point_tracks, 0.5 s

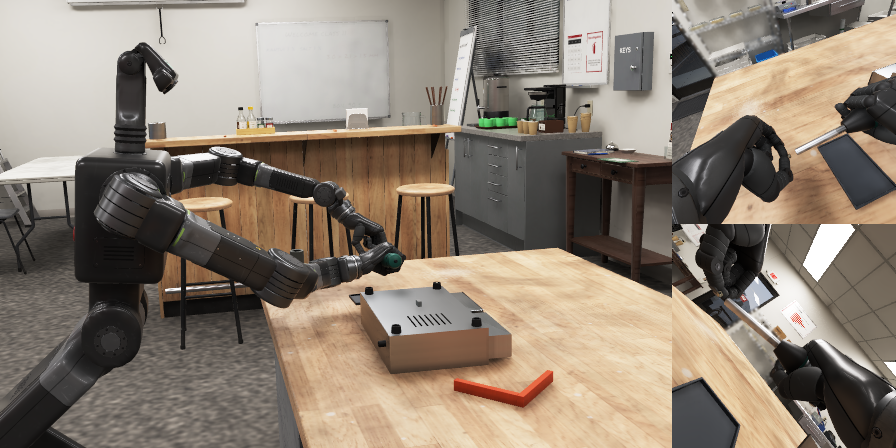R 177 118 1842, 86 46 23, 40 -88 26, 0, tips 37 65 101, 20 34 73, 5 32 73, -9 28 70, -21 27 69. L 101 96 1979, 10 97 -20, -98 7 -17, 0, tips 18 -40 106, 19 -52 108, 7 -44 63, -10 -43 56, -22 -42 51. Base. Camera 1303, -4 -98 -19
0: (365.0, 248.3, 1.815)
1: (403.7, 273.3, 1.840)
2: (406.7, 266.2, 1.845)
3: (0.037, 0.065, 0.101)
4: (0.020, 0.034, 0.073)
5: (0.005, 0.032, 0.073)
6: (-0.009, 0.028, 0.070)
7: (-0.021, 0.027, 0.069)
10: (367.2, 215.5, 2.003)
11: (368.6, 258.8, 1.978)
12: (375.8, 258.2, 1.981)
13: (0.018, -0.040, 0.106)
14: (0.019, -0.052, 0.108)
15: (0.007, -0.044, 0.063)
16: (-0.010, -0.043, 0.056)
17: (-0.022, -0.042, 0.051)
base: (0.000, 0.000, 0.000)

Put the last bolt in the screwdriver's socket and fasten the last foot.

0: (364.1, 247.6, 1.822)
1: (402.5, 272.9, 1.848)
2: (405.5, 265.8, 1.853)
3: (0.034, 0.072, 0.097)
4: (0.022, 0.044, 0.053)
5: (0.005, 0.044, 0.056)
6: (-0.010, 0.042, 0.050)
7: (-0.023, 0.040, 0.048)
10: (367.1, 215.4, 2.003)
11: (368.5, 258.8, 1.977)
12: (375.7, 258.2, 1.981)
13: (0.021, -0.060, 0.091)
14: (0.023, -0.036, 0.097)
15: (0.007, -0.045, 0.063)
16: (-0.010, -0.042, 0.057)
